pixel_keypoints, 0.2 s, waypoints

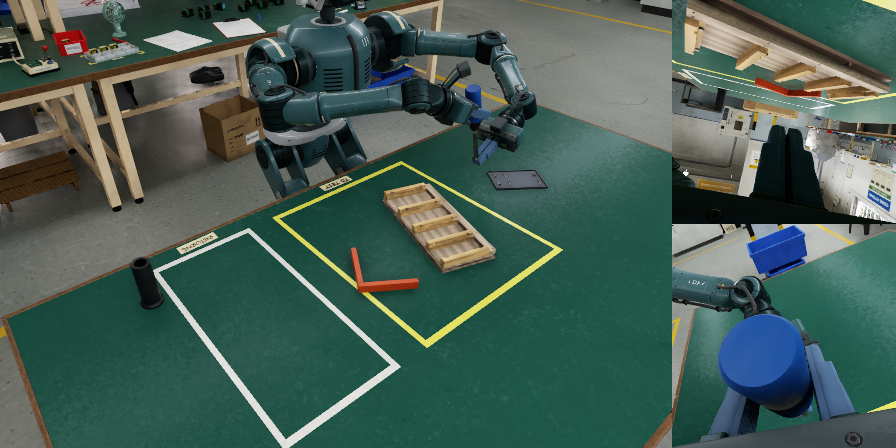R 334 -266 1176, 80 1 60, 48 58 -65, 35. L 367 -167 1292, -65 72 -24, 69 43 -59, 2. Base. Camera 1535, -1 -80 -60

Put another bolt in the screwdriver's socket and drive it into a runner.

R607317502638327493644333511 L667354500643402501638400498 B500500500
